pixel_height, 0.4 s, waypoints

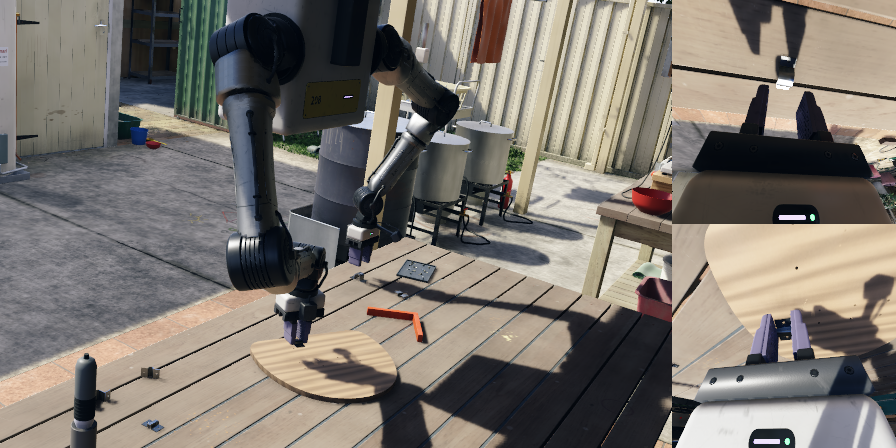R 10 731 1481, 0 100 0, 87 0 49, 19. L 167 740 2033, 1 100 0, -57 1 -82, 36. Base. Camera 801, 4 30 95, 99 -13 0

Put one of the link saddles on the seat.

R297333070501501500481 L358258061500500500500 B500500500
